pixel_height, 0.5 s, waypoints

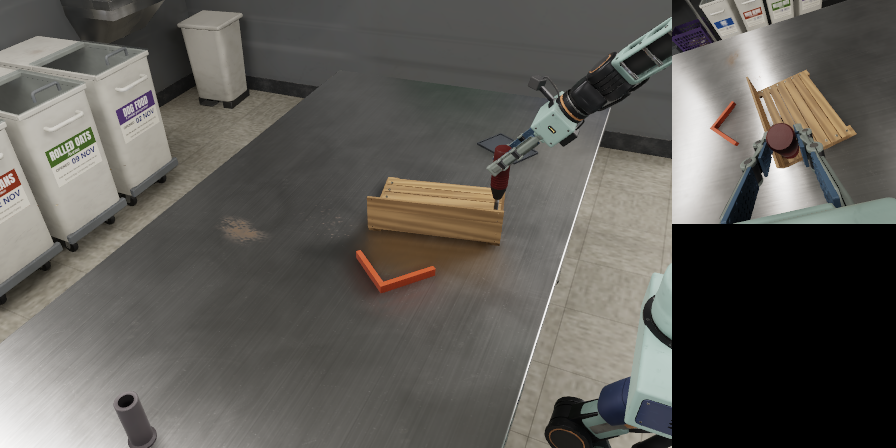R 315 658 1089, -57 77 29, 46 1 89, 36. Base. Camera 859, -4 59 80, 100 6 0

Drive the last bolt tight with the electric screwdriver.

R499162197500500500464
